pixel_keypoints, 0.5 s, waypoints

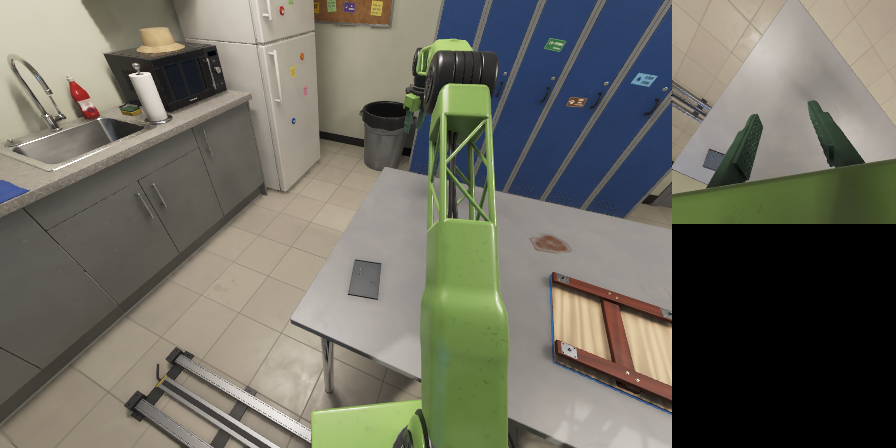R 315 -388 1109, -2 73 68, 84 -36 41, 60. Base. Head -5 42. Camera 748, 0 -74 -67

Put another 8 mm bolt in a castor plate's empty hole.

R582313500568361500582355500 B499498575 E501500
